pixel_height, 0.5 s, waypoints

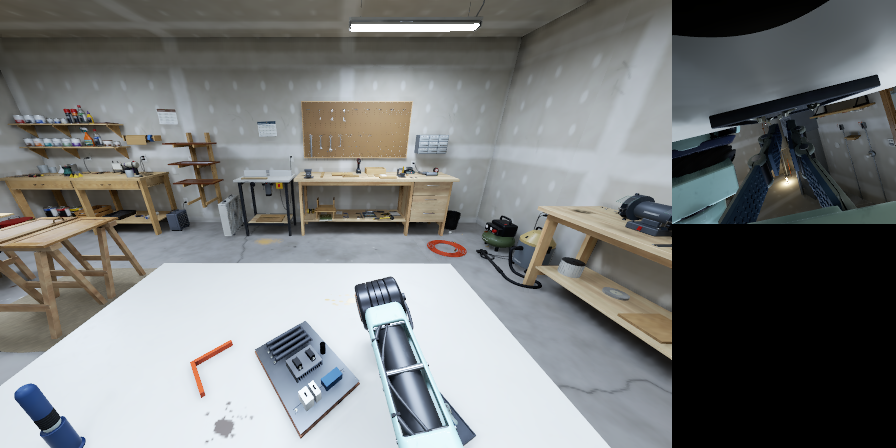R 285 689 349, 52 31 -80, 84 0 54, 11. Base. Camera 721, 0 37 93, 100 0 0

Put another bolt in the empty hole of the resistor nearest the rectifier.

R444422020500500500500
